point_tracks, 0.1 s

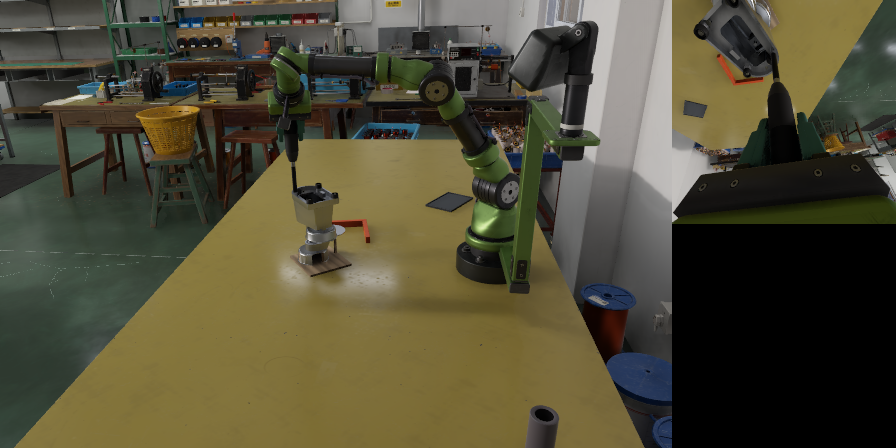R -110 -218 1304, -5 53 85, -99 7 -10, 37. Camera 648, -4 -92 -39
0: (288.3, 97.2, 1.203)
1: (301.3, 132.6, 1.307)
2: (277.9, 133.8, 1.302)

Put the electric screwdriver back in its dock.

0: (288.3, 98.5, 1.204)
1: (293.8, 134.1, 1.307)
2: (285.5, 134.6, 1.305)
